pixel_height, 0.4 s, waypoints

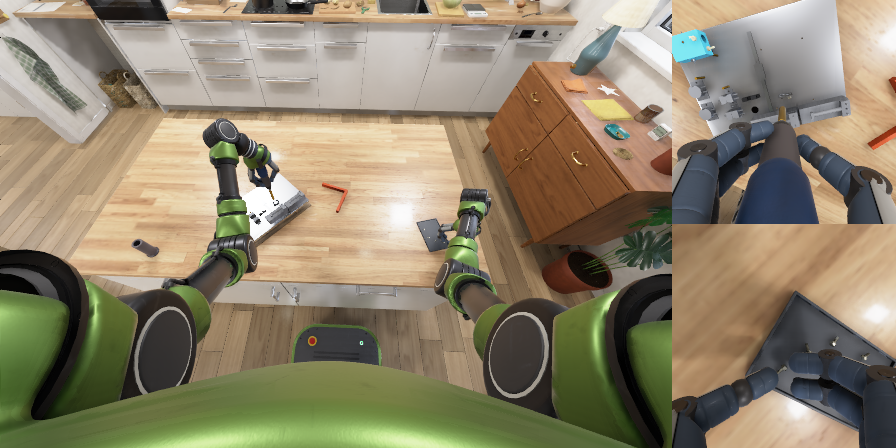R 457 850 403, -29 96 -2, -73 -21 65, 8, tips 0 -13 129, 12 12 130, -12 12 131. L -262 652 564, 0 100 0, 91 0 42, 19, tips 0 17 145, 12 -17 146, -12 -19 146. Base. Camera 876, 0 87 50, 100 0 0

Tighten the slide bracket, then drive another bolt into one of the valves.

R443242014500500500499t500501500i500500500m500500500 L266182207500500501486t500472486i500521491m500527488 B500500500
